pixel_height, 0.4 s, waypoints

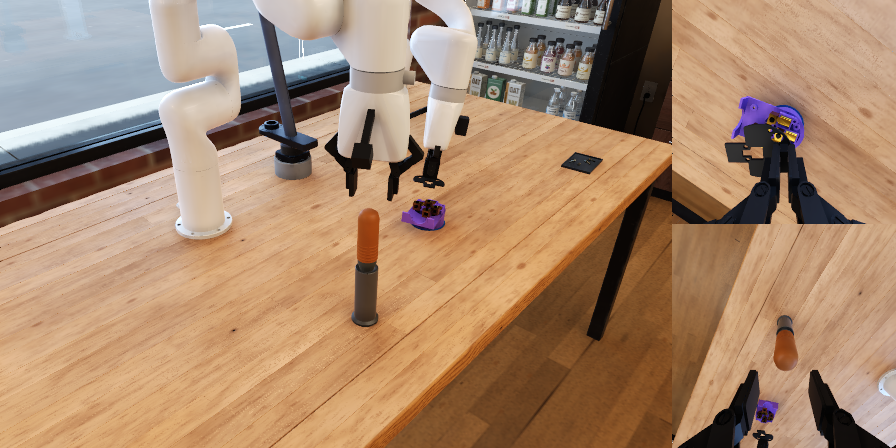R 57 377 754, 0 100 -1, -97 0 23, 52. L 213 513 1106, -13 98 -11, 14 13 98, 7. Camera 645, 0 51 86, 100 0 0

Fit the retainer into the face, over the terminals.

R371181268 L434174107510535483493
